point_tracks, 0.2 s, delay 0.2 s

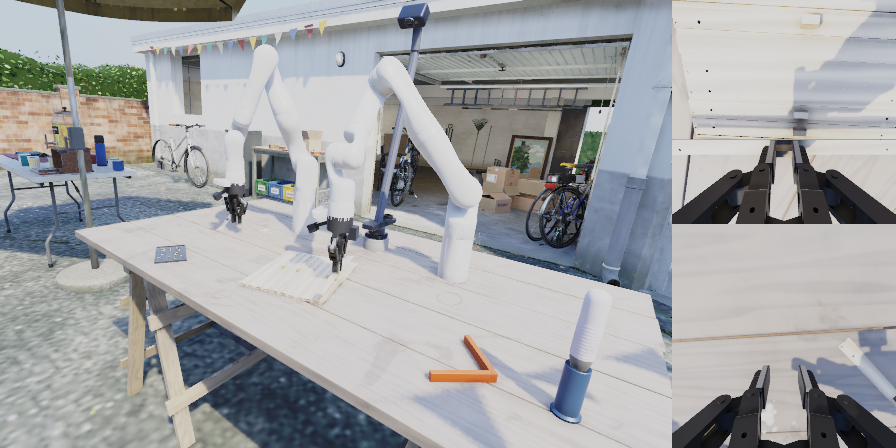R -406 -25 1447, -6 96 27, -76 -22 62, 32. L 4 115 1040, -6 96 27, 30 -24 92, 17. Camera 466, 6 -96 -27
0: (234.5, 187.6, 1.414)
1: (238.8, 218.1, 1.431)
2: (231.3, 215.4, 1.463)
10: (338.9, 223.0, 1.008)
11: (338.3, 260.4, 1.057)
12: (334.5, 264.7, 1.023)

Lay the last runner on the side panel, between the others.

0: (228.8, 182.7, 1.496)
1: (230.9, 211.9, 1.508)
2: (228.0, 209.0, 1.551)
10: (317.5, 217.1, 1.048)
11: (316.8, 254.2, 1.090)
12: (314.2, 256.3, 1.072)
